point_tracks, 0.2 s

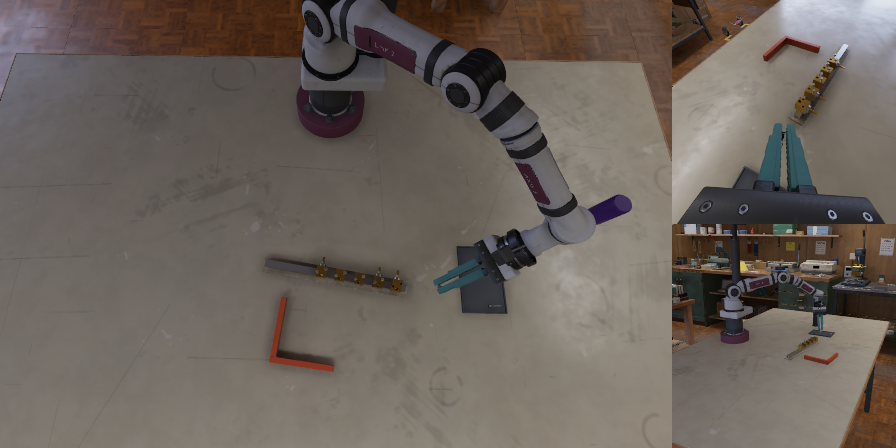R 213 122 704, -67 49 55, -34 -87 36, 6. Camera 781, 1 -30 -95
0: (496.9, 257.6, 0.638)
1: (444.3, 290.0, 0.699)
2: (438.4, 277.9, 0.709)

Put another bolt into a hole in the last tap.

0: (484.4, 252.4, 0.656)
1: (430.5, 286.3, 0.694)
2: (425.5, 277.1, 0.701)
